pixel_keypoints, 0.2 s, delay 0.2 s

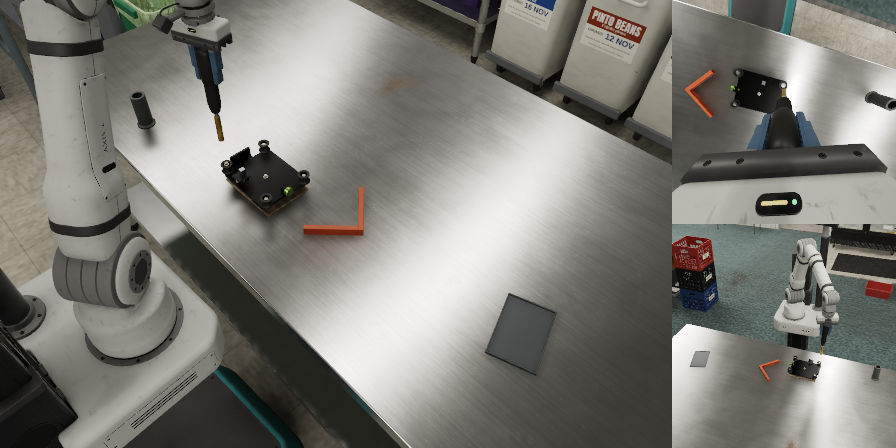R -260 -306 1114, 1 70 72, -89 -33 32, 34. Base. Camera 923, -1 -66 -75

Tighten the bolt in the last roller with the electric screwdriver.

R364202507379287512371283502
